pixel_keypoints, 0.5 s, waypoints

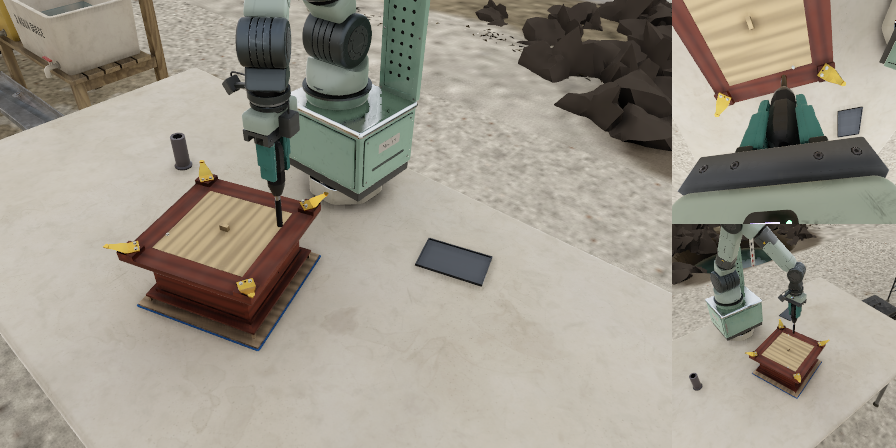R -107 -99 943, 0 77 64, 47 -57 68, 32. Camera 1583, 0 -77 -64

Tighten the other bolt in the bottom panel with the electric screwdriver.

R438312517440408527446400504
